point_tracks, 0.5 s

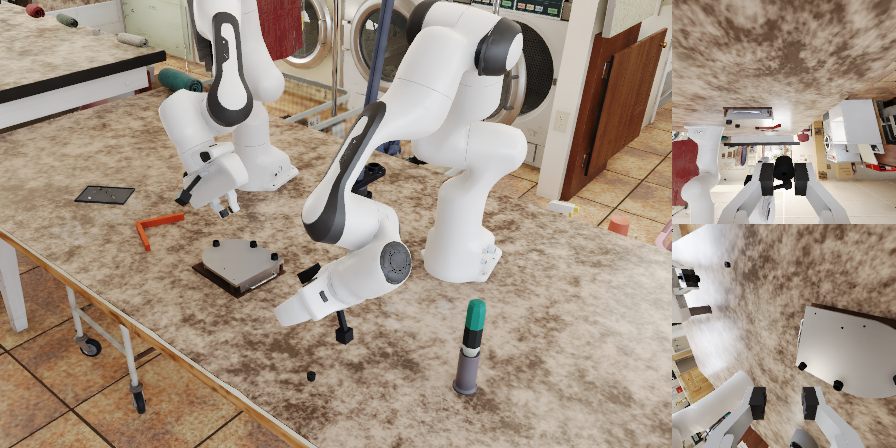R -246 -33 1495, 44 89 8, -65 26 72, 30. L -67 150 1296, -59 31 74, -65 36 -67, 17. Camera 924, 2 -86 -51
0: (202.9, 161.4, 1.485)
1: (233.1, 205.7, 1.476)
2: (221.4, 211.7, 1.513)
10: (337.5, 284.2, 1.207)
11: (294.9, 303.0, 1.284)
12: (307.6, 294.8, 1.308)

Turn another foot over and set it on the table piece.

0: (190.0, 170.8, 1.493)
1: (225.5, 203.0, 1.452)
2: (218.7, 215.9, 1.488)
10: (315.4, 272.3, 1.252)
11: (270.0, 269.1, 1.327)
12: (277.1, 265.0, 1.341)
